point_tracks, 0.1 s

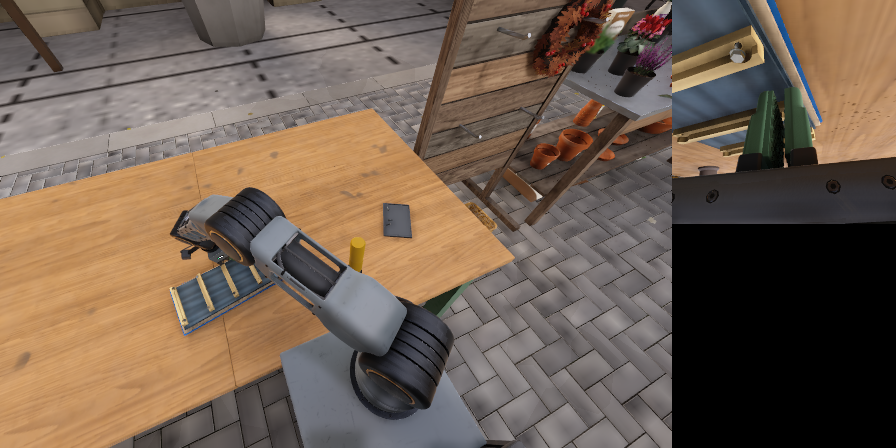R -309 92 853, 31 43 85, -41 -74 53, 6. Base. Camera 774, 0 -61 -79
0: (208.2, 237.7, 0.751)
1: (236.2, 256.0, 0.846)
2: (234.3, 249.3, 0.860)
base: (0.000, 0.000, 0.000)

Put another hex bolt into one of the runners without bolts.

0: (208.3, 237.4, 0.751)
1: (235.9, 255.2, 0.847)
2: (234.5, 250.0, 0.858)
